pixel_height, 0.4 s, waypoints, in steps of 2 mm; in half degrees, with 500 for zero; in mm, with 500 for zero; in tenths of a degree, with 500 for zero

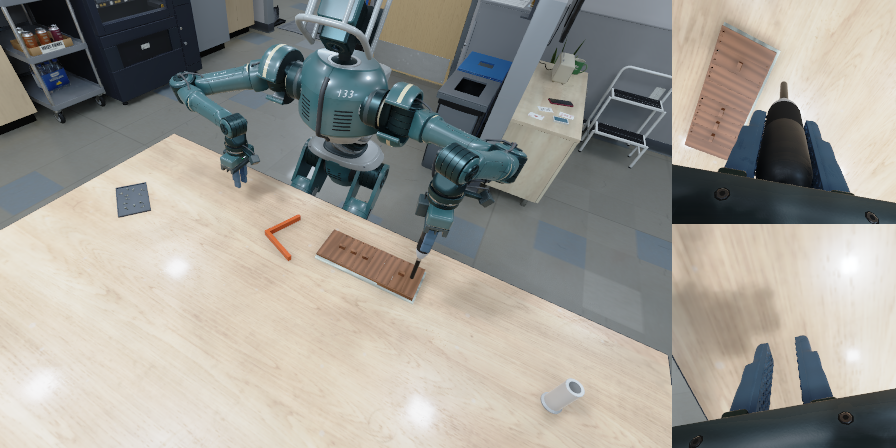R -250 777 931, -1 100 0, -46 0 -89, 22. L 254 576 531, 0 100 -1, -25 -1 -97, 33. Base. Camera 1612, 6 71 70, 100 -9 0

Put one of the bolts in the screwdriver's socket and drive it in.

R240180417 L426239518500500500468 B496442500
